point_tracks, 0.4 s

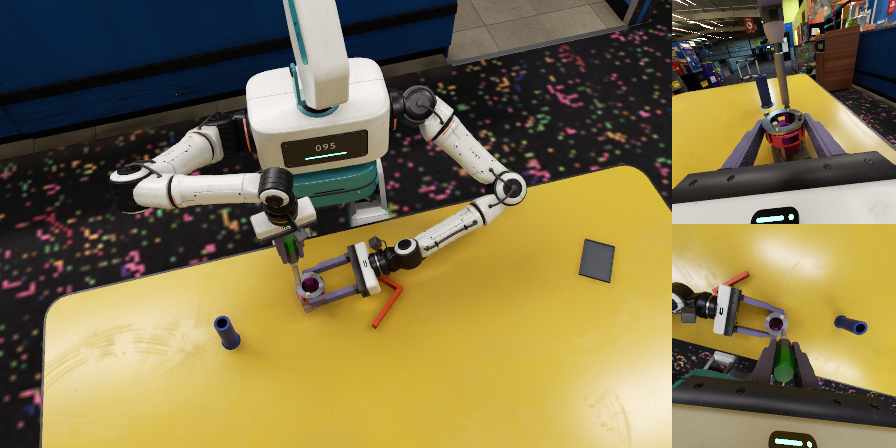R -101 69 1331, 5 54 84, -93 34 -16, 28. L -64 160 1471, -94 33 11, -23 -81 54, 72. Base. Camera 1379, -5 -54 -84
0: (284.4, 224.9, 1.231)
1: (300.8, 249.6, 1.335)
2: (281.1, 256.9, 1.327)
10: (354.5, 271.0, 1.458)
11: (306.2, 270.8, 1.496)
12: (313.6, 302.4, 1.446)
base: (0.000, 0.000, 0.000)

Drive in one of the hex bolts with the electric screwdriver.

0: (284.7, 225.7, 1.236)
1: (298.8, 251.1, 1.339)
2: (283.4, 256.8, 1.333)
10: (354.5, 270.9, 1.458)
11: (306.4, 271.8, 1.494)
12: (313.3, 301.3, 1.448)
